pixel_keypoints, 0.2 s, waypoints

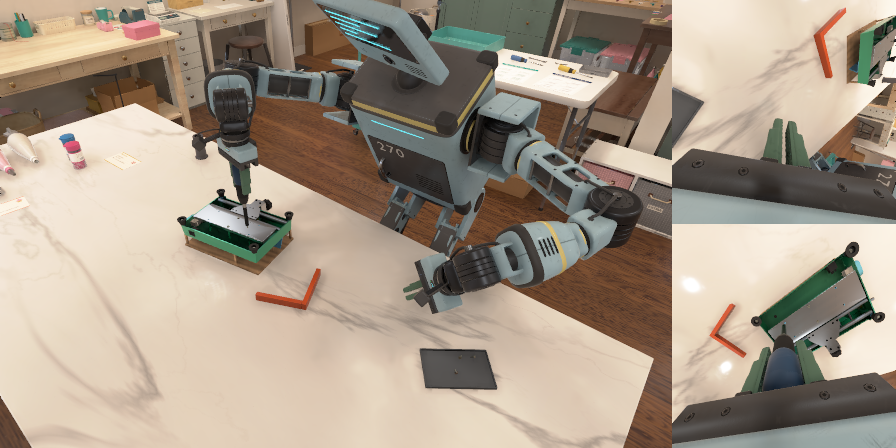R -233 -95 1101, -1 80 60, -63 -47 62, 34. L 166 152 986, -44 33 84, -30 -93 21, 7. Base. Camera 827, 1 -80 -60

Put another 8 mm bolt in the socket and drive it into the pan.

R400376500407444510403439491 L615586481579604481588623480 B500500500
